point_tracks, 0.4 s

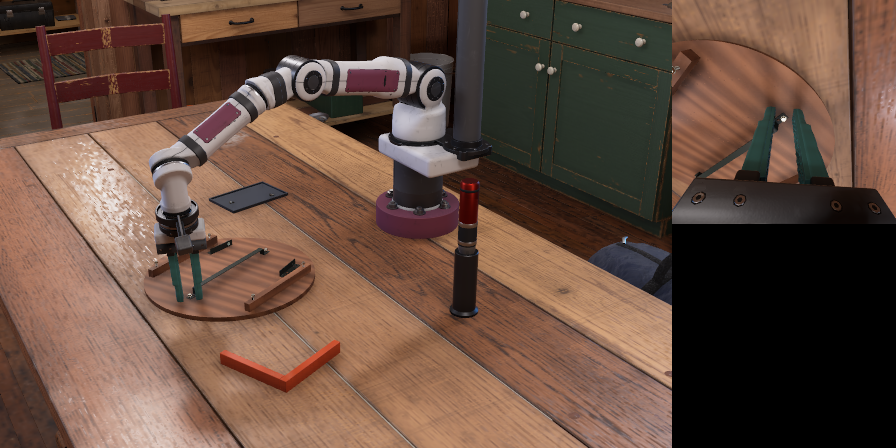R -253 119 1503, 3 84 54, -99 11 -13, 21. Camera 1509, -2 -91 -41
0: (179.5, 233.9, 1.438)
1: (200.0, 290.5, 1.506)
2: (176.3, 293.4, 1.500)

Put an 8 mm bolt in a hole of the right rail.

0: (179.5, 233.8, 1.438)
1: (198.8, 290.5, 1.505)
2: (177.5, 293.2, 1.501)
